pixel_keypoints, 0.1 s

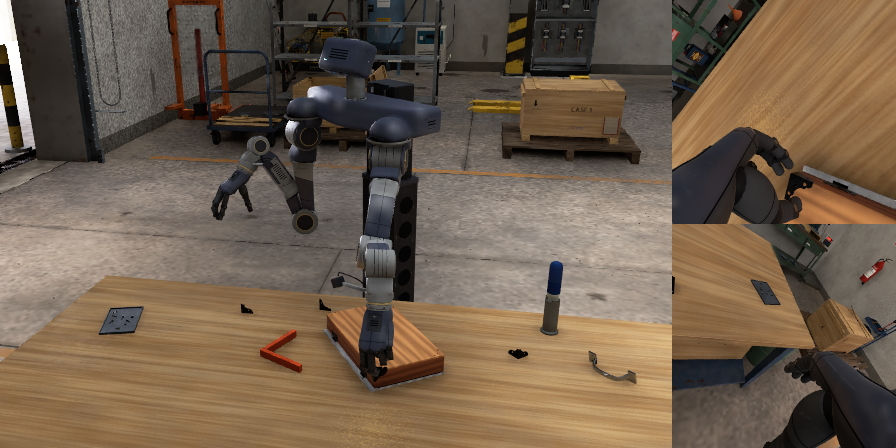R -338 -38 2299, 1 93 36, -79 23 -58, 96, tips 15 -12 123, 21 106 124, 4 106 125, -13 107 122, -28 104 102. L 91 322 1603, 18 78 59, 28 -62 73, 32, tips 15 -20 124, 24 -68 125, 6 -68 125, -10 -41 65, -22 -39 59. Base. Camera 946, -1 -93 -35

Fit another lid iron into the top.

R396430500 L530642496541685495535706498t500495500i500500500r500501501l500500499 B500500500
